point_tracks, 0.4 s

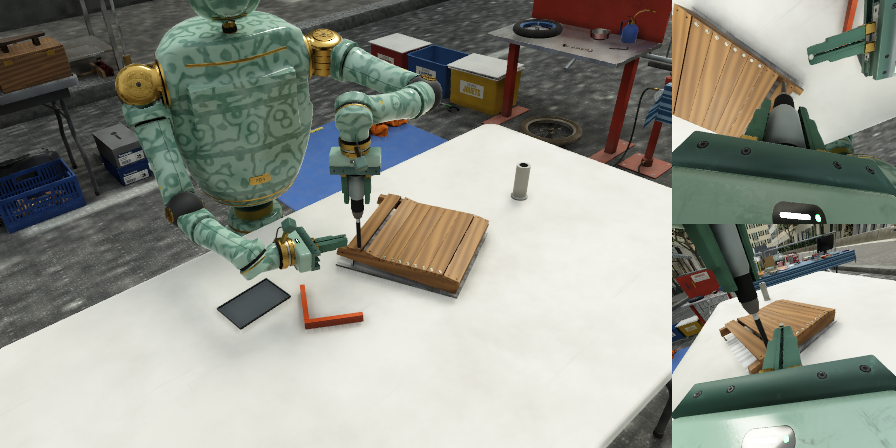R 11 39 1266, 91 -18 37, 40 50 -77, 2. L 48 -61 1280, 6 82 57, -99 -2 13, 36. Base. Camera 893, -6 -82 -57
0: (290.3, 250.4, 1.222)
1: (338.0, 237.5, 1.274)
2: (342.0, 242.6, 1.257)
10: (354.1, 150.1, 1.212)
11: (343.9, 196.5, 1.284)
12: (368.3, 196.8, 1.277)
base: (0.000, 0.000, 0.000)

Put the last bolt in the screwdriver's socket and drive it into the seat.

0: (290.1, 250.3, 1.222)
1: (338.1, 237.8, 1.274)
2: (341.7, 242.4, 1.258)
10: (353.4, 149.0, 1.211)
11: (345.4, 195.6, 1.282)
12: (365.5, 195.9, 1.276)
